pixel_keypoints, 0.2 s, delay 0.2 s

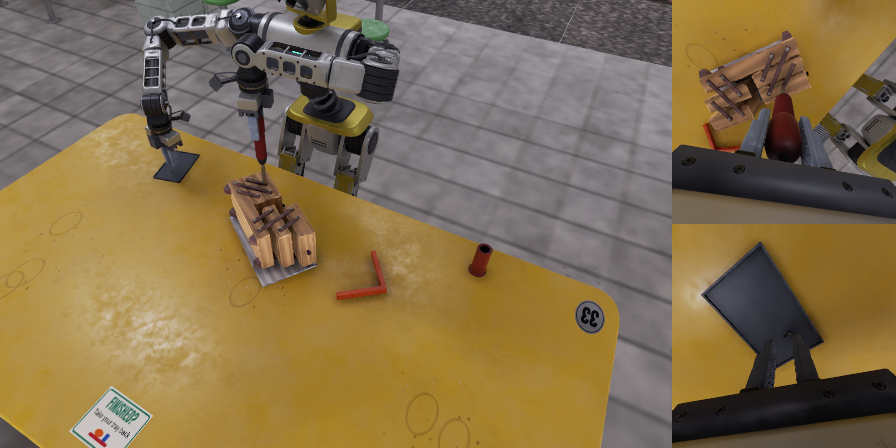R -536 -207 1504, -1 69 73, 81 43 -40, 21. L -198 -237 1164, -3 69 72, 14 -71 69, 34. Base. Camera 1008, 0 -68 -73

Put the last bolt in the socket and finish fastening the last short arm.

R324354493333395497336406491 L416299504423359494420366514 B500500500
